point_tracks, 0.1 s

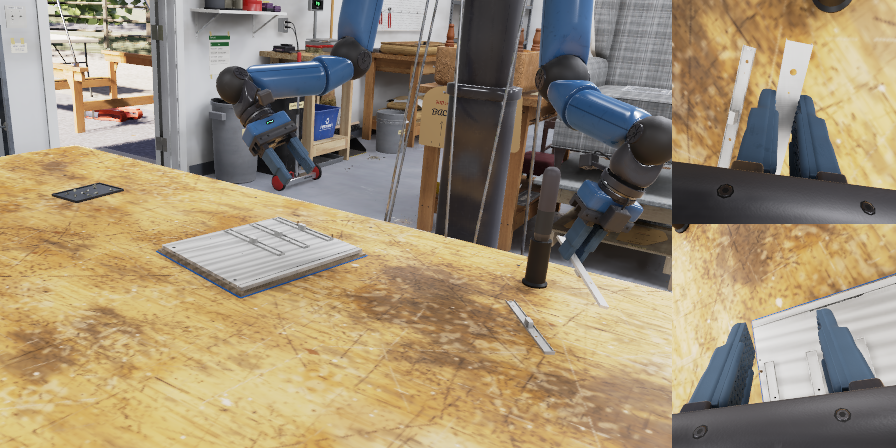R -78 -104 1259, 58 80 -17, -73 41 -55, 50. L 404 48 1086, -37 79 50, 93 27 26, 15. Base. Camera 1244, 5 -95 -32
0: (262.0, 123.3, 1.279)
1: (309.1, 164.0, 1.278)
2: (282.0, 176.9, 1.240)
10: (613.3, 194.1, 1.026)
11: (580.6, 253.6, 1.091)
12: (563.6, 248.4, 1.082)
base: (0.000, 0.000, 0.000)

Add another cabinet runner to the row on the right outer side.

0: (266.2, 120.2, 1.282)
1: (318.7, 151.4, 1.266)
2: (292.9, 166.7, 1.229)
10: (593.5, 188.9, 1.013)
11: (549.9, 243.8, 1.078)
12: (540.0, 238.2, 1.075)
